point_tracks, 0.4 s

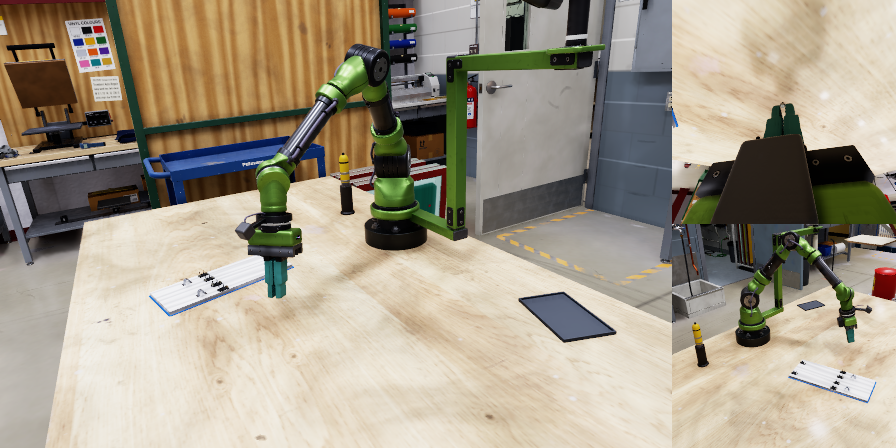R -116 131 902, 2 99 14, 95 3 -31, 6. Camera 473, -8 -94 -33
0: (273.7, 229.1, 0.885)
1: (269.9, 289.0, 0.906)
2: (282.0, 290.0, 0.898)

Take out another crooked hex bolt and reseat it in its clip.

0: (228.1, 226.8, 0.914)
1: (232.8, 280.2, 0.959)
2: (239.0, 282.5, 0.947)
